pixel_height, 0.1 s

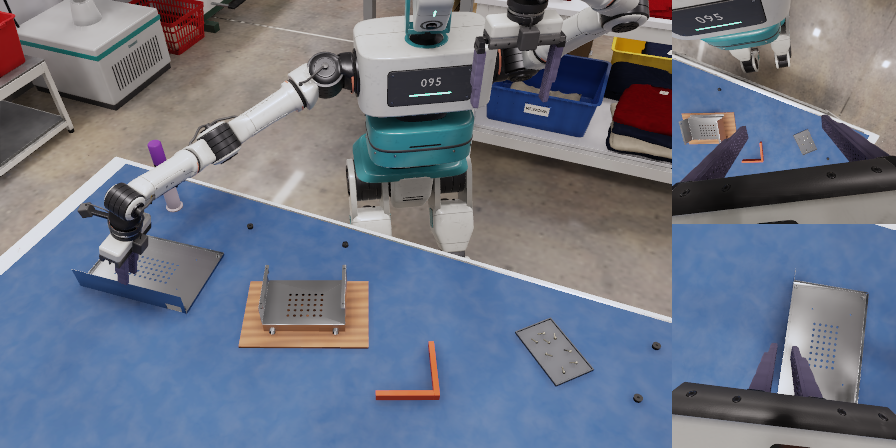R -534 1004 886, -29 95 10, 32 0 95, 24. L 315 643 1003, 0 100 0, 100 0 9, 128. Base. Camera 1111, -3 70 72, 100 5 0

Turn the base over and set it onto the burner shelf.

R127275096499500501500 B500500500
